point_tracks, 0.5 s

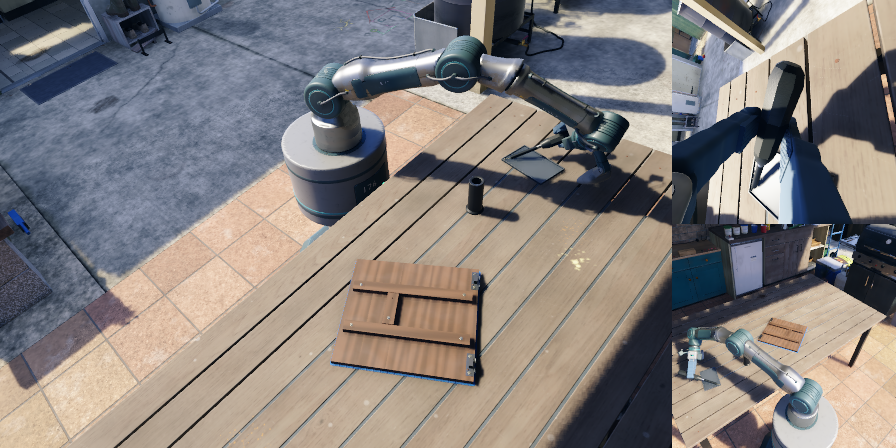R 655 -235 1418, 6 -7 100, 38 92 4, 29. Base. Camera 1770, -15 -68 -72
0: (581.8, 136.6, 1.299)
1: (560.5, 133.1, 1.417)
2: (566.7, 149.0, 1.419)
base: (0.000, 0.000, 0.000)

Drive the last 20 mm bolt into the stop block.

0: (582.8, 140.5, 1.301)
1: (562.0, 137.7, 1.418)
2: (564.5, 144.2, 1.421)
